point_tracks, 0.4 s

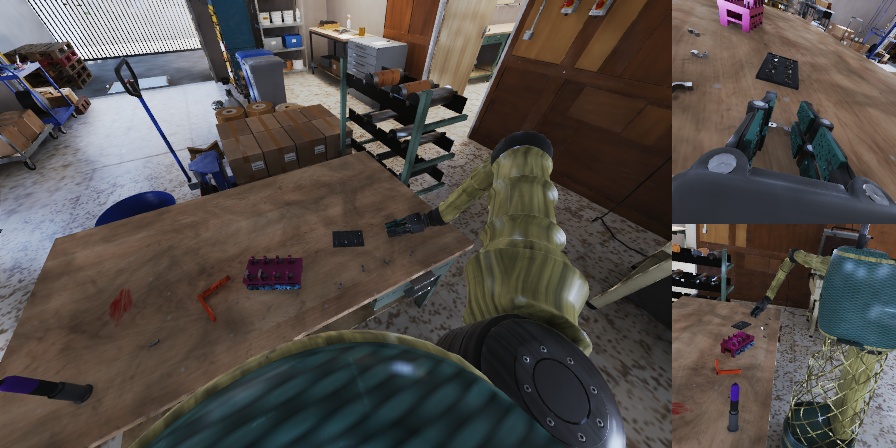R 261 27 1070, -92 27 27, -1 -73 68, 30. Base. Head -27 47. Camera 1607, -1 -68 -73
0: (415.2, 221.9, 1.037)
1: (390.5, 232.7, 1.053)
2: (388.6, 224.8, 1.087)
base: (0.000, 0.000, 0.000)
head: (-0.472, 0.819)

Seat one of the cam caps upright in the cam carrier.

0: (414.9, 221.7, 1.035)
1: (390.0, 232.3, 1.051)
2: (388.3, 224.8, 1.083)
